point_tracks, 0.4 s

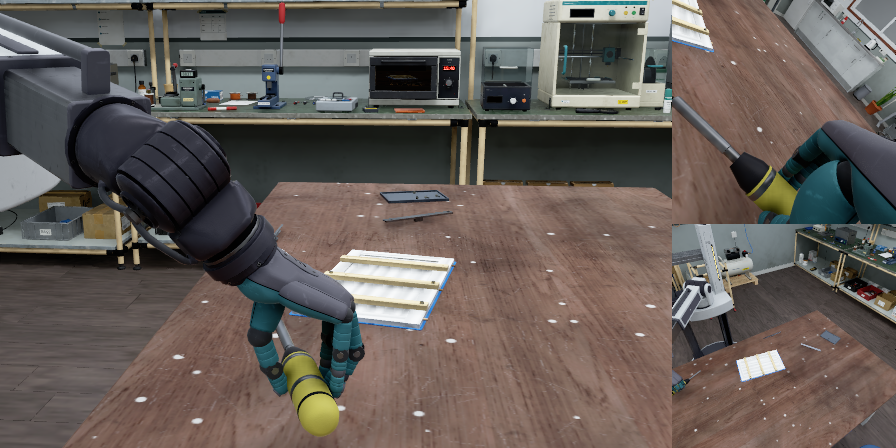R -26 141 683, 1 96 27, 94 -10 33, 27, tips 16 23 122, 18 66 123, 3 64 123, -13 63 120, -28 61 108. Base. Camera 1165, 0 -97 -26
0: (304.4, 251.7, 0.651)
1: (282.4, 379.5, 0.675)
2: (330.7, 371.0, 0.691)
3: (0.016, 0.023, 0.122)
4: (0.018, 0.066, 0.123)
5: (0.003, 0.064, 0.123)
6: (-0.013, 0.063, 0.120)
7: (-0.028, 0.061, 0.108)
base: (0.000, 0.000, 0.000)

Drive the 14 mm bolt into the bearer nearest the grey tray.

0: (312.1, 243.8, 0.664)
1: (298.4, 369.3, 0.689)
2: (330.9, 363.5, 0.700)
3: (0.015, 0.054, 0.110)
4: (0.020, 0.049, 0.118)
5: (0.005, 0.051, 0.117)
6: (-0.012, 0.061, 0.119)
